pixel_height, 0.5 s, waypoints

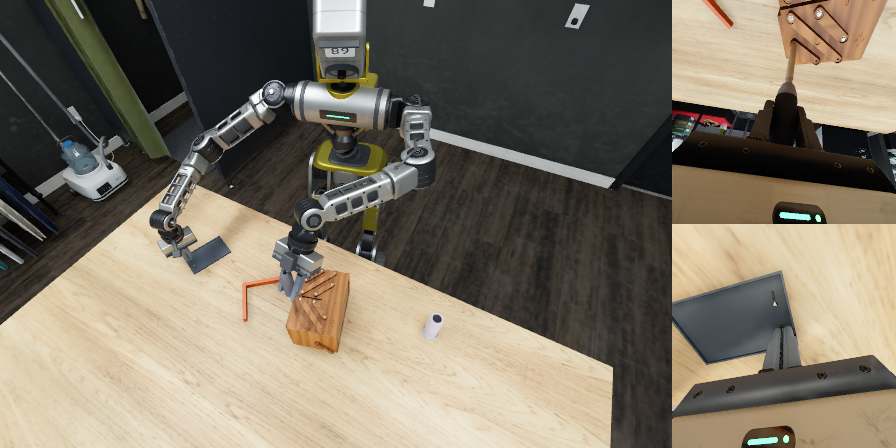R -572 985 647, 0 100 -1, -78 0 -62, 2. L -142 723 373, -31 83 -46, 83 0 -56, 29. Base. Camera 1000, -3 78 62, 100 3 0

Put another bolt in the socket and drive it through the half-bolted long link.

R190253051494499493498 L288290270500499500490 B500500500
